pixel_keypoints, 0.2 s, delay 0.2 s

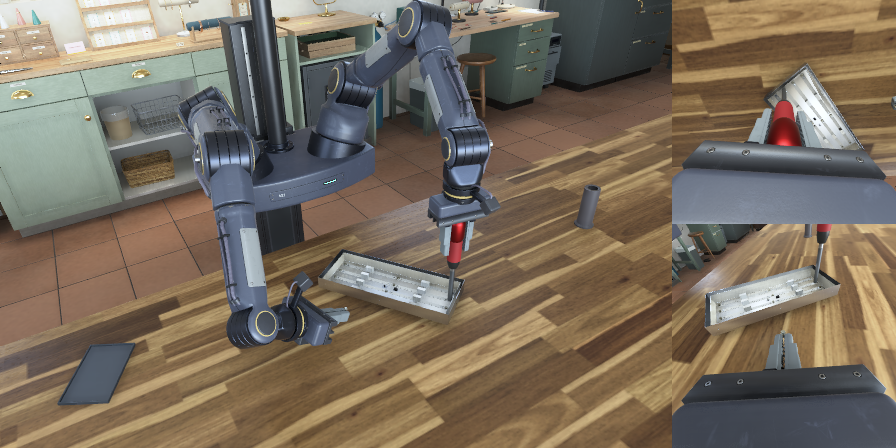R 11 185 994, 68 4 73, 67 35 -65, 2. L 245 46 1009, 4 84 55, -95 21 -24, 35. Base. Camera 742, -6 -85 -53

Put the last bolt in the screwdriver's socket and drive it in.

R478642526527628498531635501 L622460503607538504626530502 B500500500
